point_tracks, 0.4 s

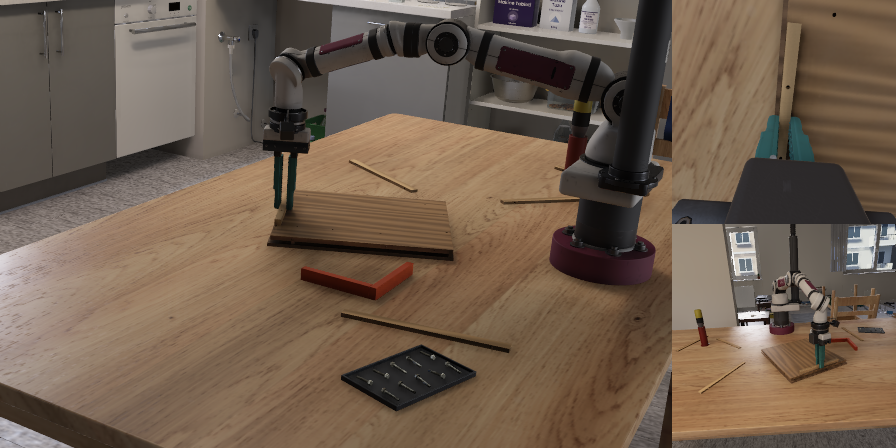R -95 -40 1732, -6 95 32, 100 8 -4, 10. Camera 567, 6 -94 -32
0: (285.9, 136.9, 1.693)
1: (274.7, 200.4, 1.732)
2: (291.0, 201.7, 1.731)

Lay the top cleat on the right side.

0: (285.6, 138.6, 1.694)
1: (277.0, 202.2, 1.733)
2: (287.9, 203.0, 1.732)
